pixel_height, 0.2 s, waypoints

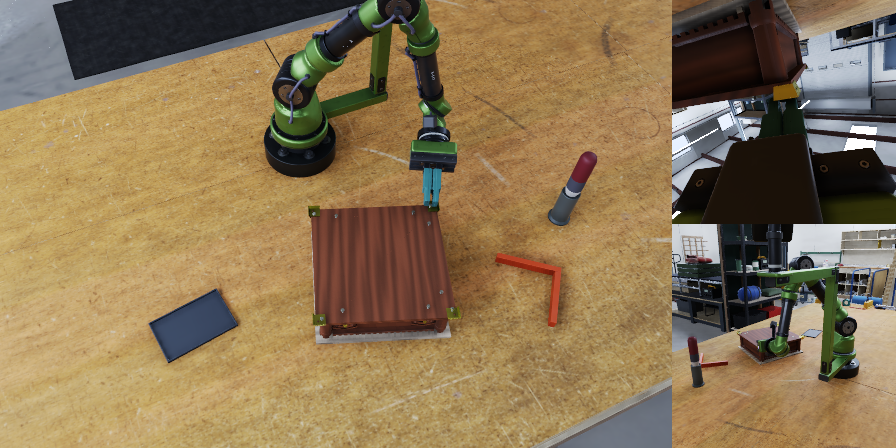R 204 988 771, -9 26 -96, 99 -3 -10, 6. Camera 1097, 1 81 58, 100 -1 0

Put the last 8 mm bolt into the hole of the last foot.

R431198107502500500494
